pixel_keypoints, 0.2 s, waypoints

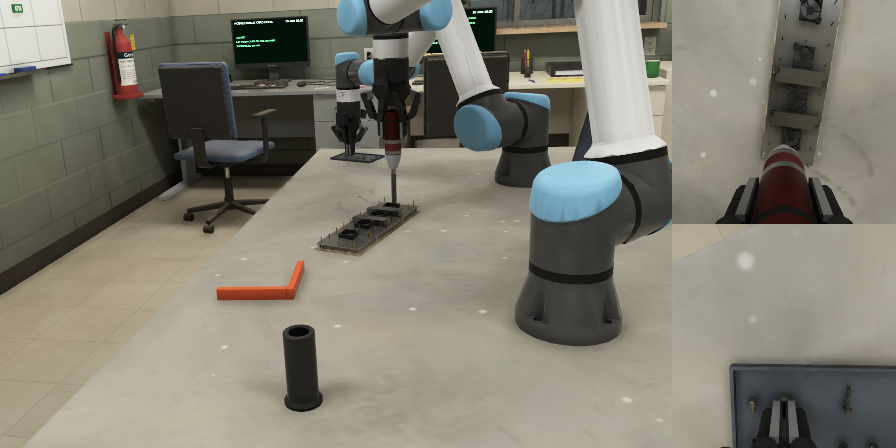R 45 -247 2161, 4 96 29, 84 12 -52, 2. L 123 -210 1458, 5 95 31, -93 -7 35, 36. Camera 463, -5 -95 -31

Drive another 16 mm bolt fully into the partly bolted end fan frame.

R512331501511387499515387502 L554273501545356499565357502
